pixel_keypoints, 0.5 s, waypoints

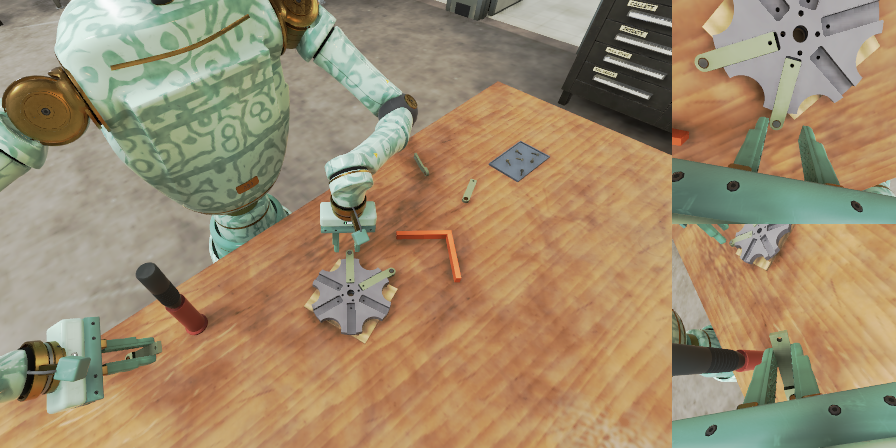R -304 203 553, 53 15 83, 29 90 -34, 17. L 25 49 781, 1 65 76, -100 2 -1, 35. Base. Camera 712, -7 -61 -79

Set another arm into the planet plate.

R274683457366627419368645450 L521454442482523377505530412 B500499500
